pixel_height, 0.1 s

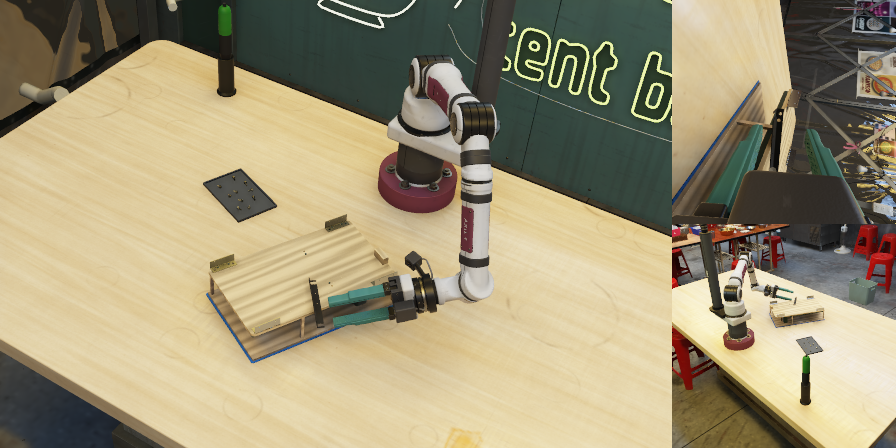R 69 1213 1143, -97 22 -11, -21 -98 -3, 44. Camera 1301, 4 66 75, 100 -5 0

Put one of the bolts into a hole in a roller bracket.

R336304100499500500467
